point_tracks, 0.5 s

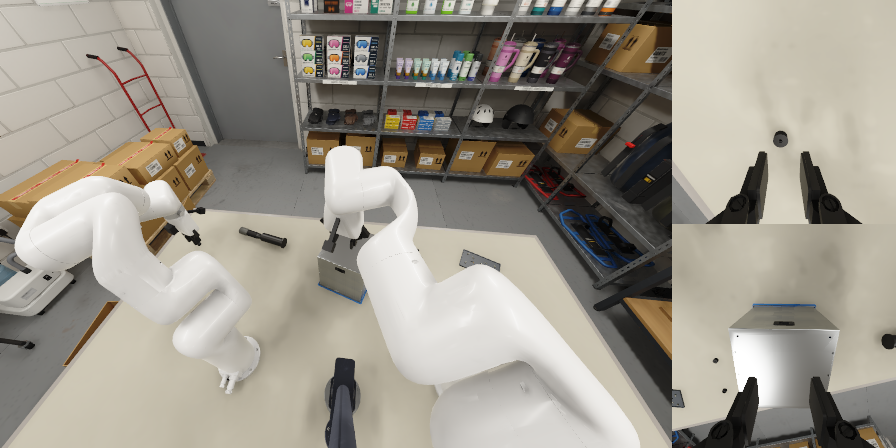R 24 41 654, 3 64 77, -91 -30 29, 47. L -621 60 970, 0 69 73, 91 30 -28, 30. Camera 1568, 0 -68 -73
0: (343.2, 208.8, 0.561)
1: (354.1, 240.8, 0.644)
2: (332.8, 233.3, 0.663)
10: (177.4, 217.2, 0.882)
11: (195.8, 238.6, 0.963)
12: (187.4, 234.9, 0.977)

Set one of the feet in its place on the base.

10: (181.5, 220.8, 0.907)
11: (199.1, 241.4, 0.988)
12: (190.9, 237.7, 1.002)
